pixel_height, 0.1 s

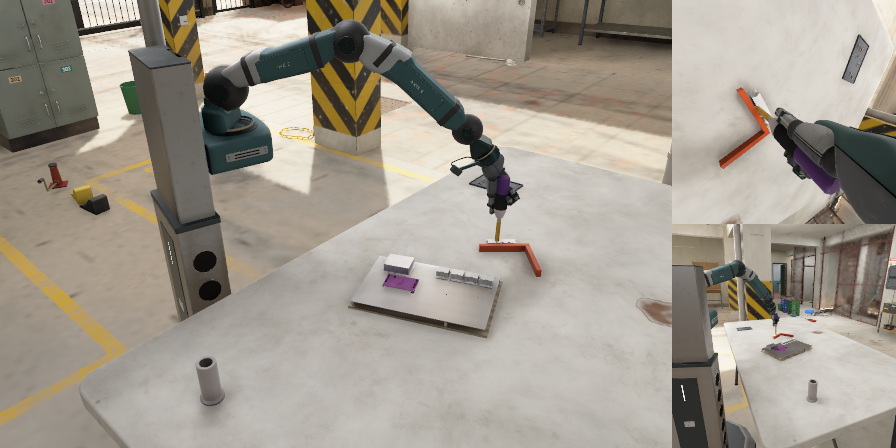R 436 665 1285, 52 53 -67, 32 61 73, 0, tips 71 93 78, 22 50 86, 5 42 73. Base. Camera 815, -2 48 88, 100 4 0

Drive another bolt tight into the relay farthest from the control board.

R518203157t493503502i500498495m500502494 B500500500
